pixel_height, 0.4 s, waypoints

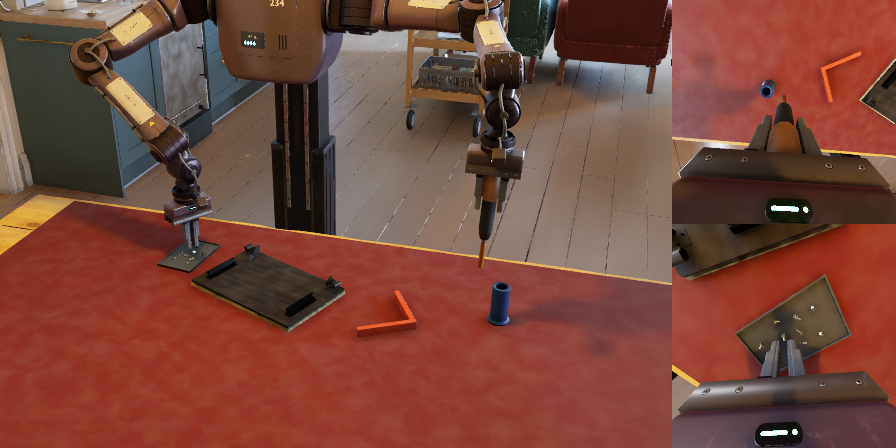R -375 978 1786, 0 100 0, -77 0 -64, 10. L 312 725 1482, -4 100 1, -97 -4 24, 34. Base. Camera 1007, 0 46 89, 100 1 0

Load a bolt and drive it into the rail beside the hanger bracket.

R190242026500500500501 L410194287508476516466 B500500500
